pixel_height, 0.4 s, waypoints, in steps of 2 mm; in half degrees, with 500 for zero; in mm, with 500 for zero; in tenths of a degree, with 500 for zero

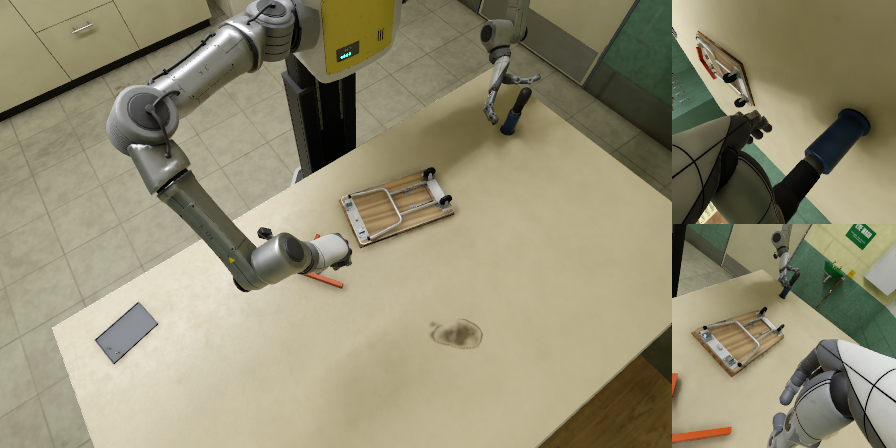R -56 897 378, -1 100 0, 83 1 56, 2, tips 17 37 123, 19 64 124, 7 47 80, -11 44 72. L 533 1002 955, 71 27 -65, 69 -39 60, 104, tips 6 39 115, 25 -143 112, 6 -143 112, -11 -143 108. Base. Camera 1894, -4 88 47, 100 5 0

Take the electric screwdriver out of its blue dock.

R329262498500500500499t500500500i500500500m500500500r500500500 L538106446501500499500t500500500i500500500m500500500r500500500
